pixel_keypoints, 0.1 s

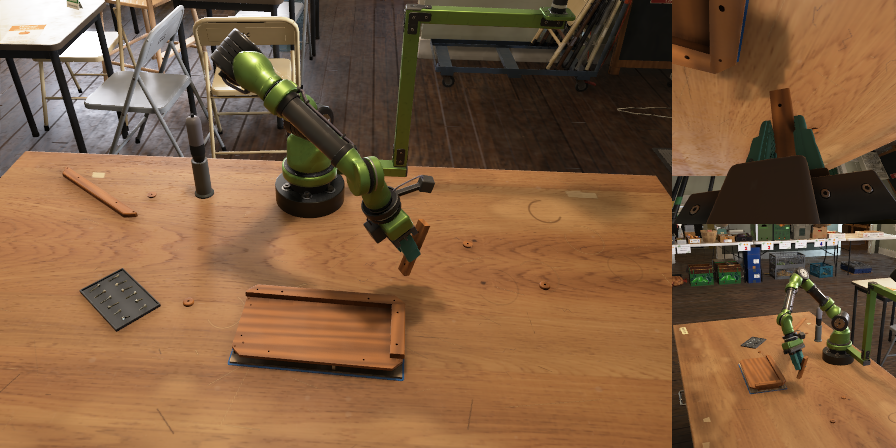R 139 48 1119, 42 59 69, -43 -54 72, 24. Camera 830, 1 -79 -61

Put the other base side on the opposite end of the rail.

R533476481548543494541536477
